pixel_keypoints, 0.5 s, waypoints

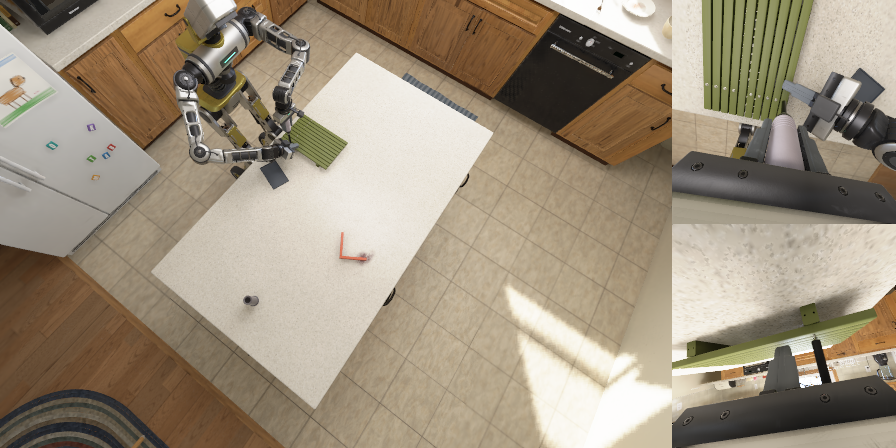R -213 -417 1495, 56 -37 74, -70 -69 19, 0. L -239 -481 1377, -4 30 95, -59 77 -26, 34. Base. Camera 1364, 4 -30 -95

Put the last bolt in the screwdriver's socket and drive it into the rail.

R444388500 L448329503448357504453349501 B500500500
